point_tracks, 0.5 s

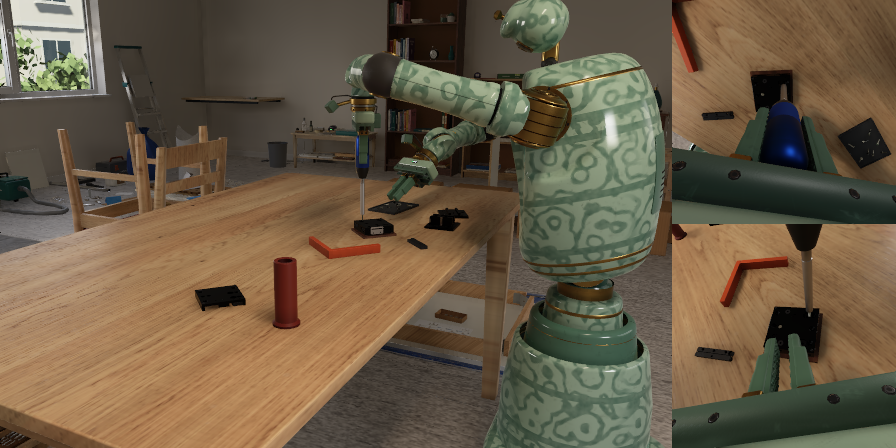R 156 -76 1634, -63 70 -34, -62 -19 76, 12. L 68 -172 1592, 0 97 25, -6 -25 97, 34. Base. Camera 427, 0 -97 -25
0: (420.1, 164.2, 1.675)
1: (398.0, 195.2, 1.621)
2: (389.6, 193.3, 1.646)
10: (361.9, 109.8, 1.561)
11: (360.2, 155.2, 1.618)
12: (362.4, 158.3, 1.566)
base: (0.000, 0.000, 0.000)

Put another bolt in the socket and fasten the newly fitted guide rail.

0: (420.1, 164.2, 1.675)
1: (398.0, 195.1, 1.621)
2: (389.6, 193.3, 1.646)
10: (361.8, 109.7, 1.555)
11: (360.8, 156.3, 1.596)
12: (361.6, 157.4, 1.576)
